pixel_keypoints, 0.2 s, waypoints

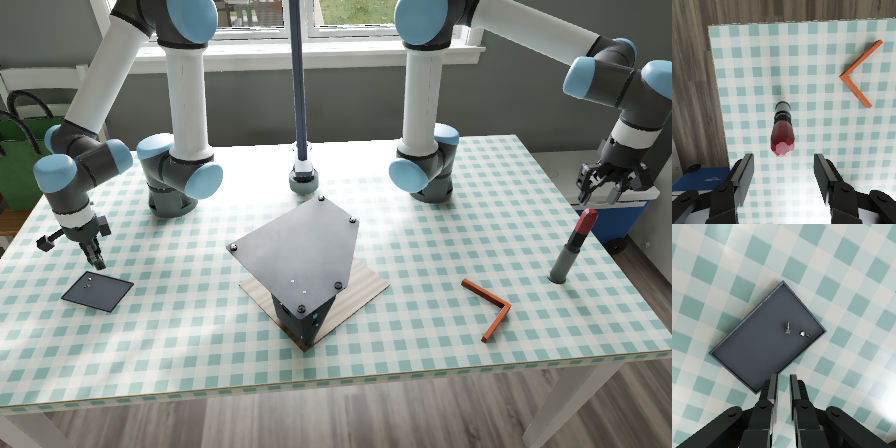R -598 90 1070, -7 72 69, -51 -62 59, 12. L 596 -63 965, -1 74 68, -100 3 -5, 60. Camera 1638, 1 -74 -67

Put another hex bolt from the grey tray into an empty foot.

R234513507254570505253557506 L785390499743458500777457499
